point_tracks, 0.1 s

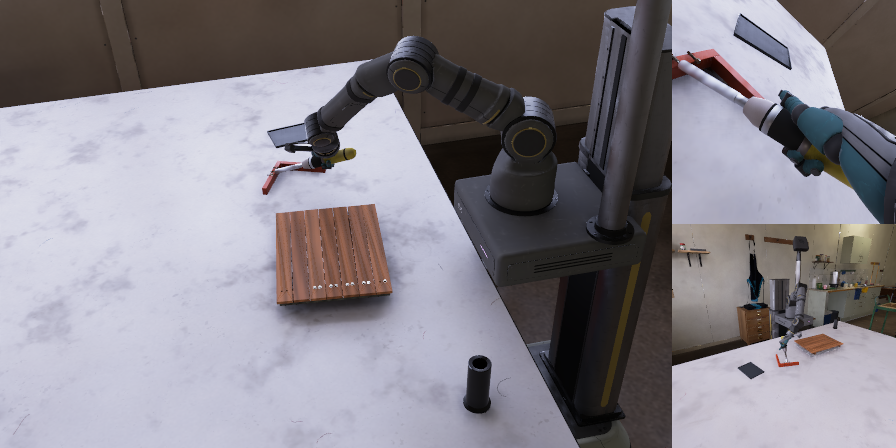R -22 -123 1872, 1 81 58, 24 -57 79, 0, tips 57 80 66, 18 26 62, 4 23 52. Base. Camera 1802, -6 -80 -59
0: (325.5, 132.0, 1.801)
1: (325.3, 176.2, 1.864)
2: (327.3, 172.1, 1.879)
3: (0.057, 0.080, 0.066)
4: (0.018, 0.026, 0.062)
5: (0.004, 0.023, 0.052)
base: (0.000, 0.000, 0.000)

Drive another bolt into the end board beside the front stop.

0: (325.4, 132.2, 1.802)
1: (325.2, 176.4, 1.865)
2: (327.1, 172.3, 1.880)
3: (0.054, 0.080, 0.067)
4: (0.018, 0.025, 0.057)
5: (0.004, 0.027, 0.049)
